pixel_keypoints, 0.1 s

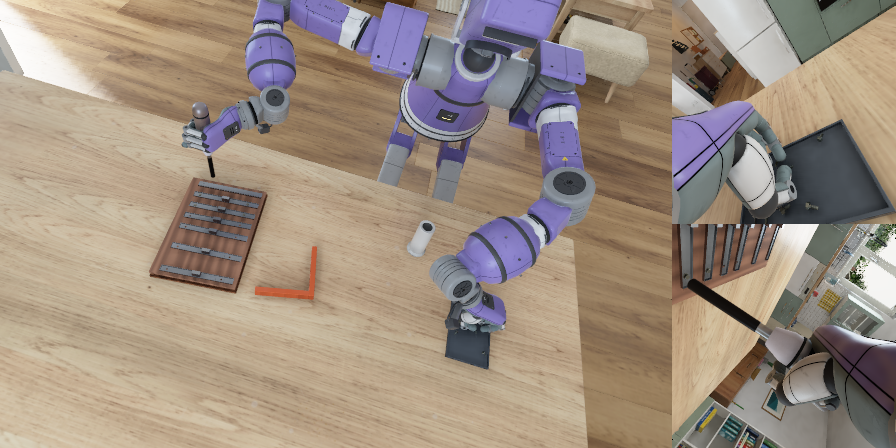R -350 -206 968, -98 -16 9, -18 84 -51, 0, tips 36 64 102, 20 36 70, 6 36 69, -9 32 64. L 320 239 987, -4 59 81, -100 -9 1, 1, tips 17 -35 107, 18 -59 108, 6 -43 74, -10 -40 66. Base. Camera 902, 13 -58 -81

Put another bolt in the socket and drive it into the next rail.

R395371499345356500342366500t499502499i502509487m500507488r499510491 L656625500632657501644659500t500500500i500500500m500500500r500500500 B500500500
